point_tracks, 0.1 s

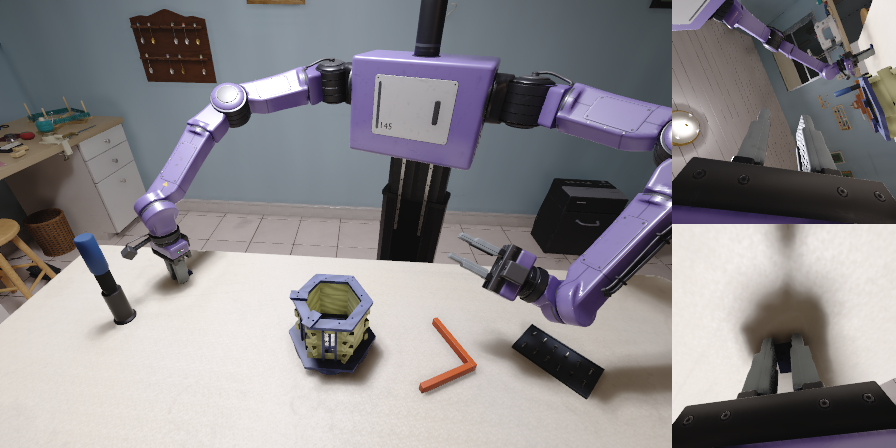R -427 141 873, -1 83 56, -84 -31 44, 20. L 243 47 626, -86 -46 21, -48 88 -1, 33. Base. Camera 620, 1 -83 -56
0: (166.4, 239.4, 0.806)
1: (183.5, 277.4, 0.864)
2: (174.3, 272.0, 0.882)
10: (519.3, 277.3, 0.601)
11: (452.7, 258.7, 0.626)
12: (465.5, 234.8, 0.626)
base: (0.000, 0.000, 0.000)

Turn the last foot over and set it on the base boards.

0: (167.8, 234.1, 0.799)
1: (183.8, 271.8, 0.859)
2: (179.4, 269.0, 0.869)
10: (508.2, 274.2, 0.609)
11: (442.8, 255.8, 0.637)
12: (456.0, 232.3, 0.630)
